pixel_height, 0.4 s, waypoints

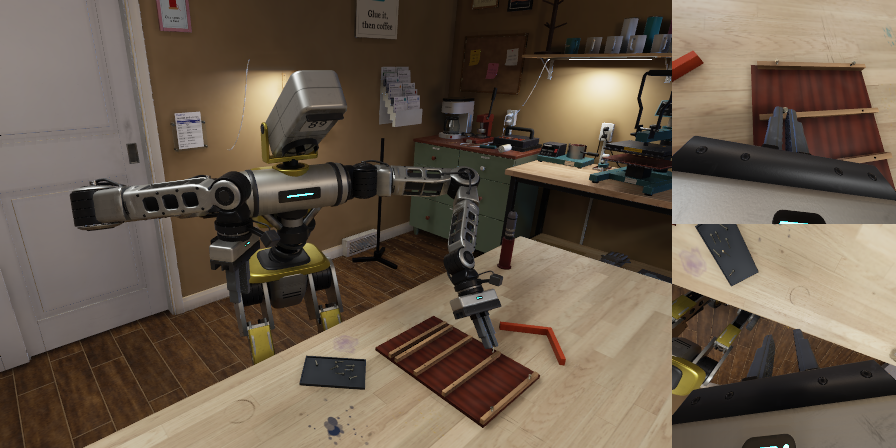R -189 424 723, 0 100 0, -27 0 -96, 27. L 374 626 832, 27 73 -63, -92 -1 -40, 6. Base. Camera 679, 0 36 93, 100 0 0

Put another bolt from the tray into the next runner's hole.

R239291255 L488346041500500500494 B500500500
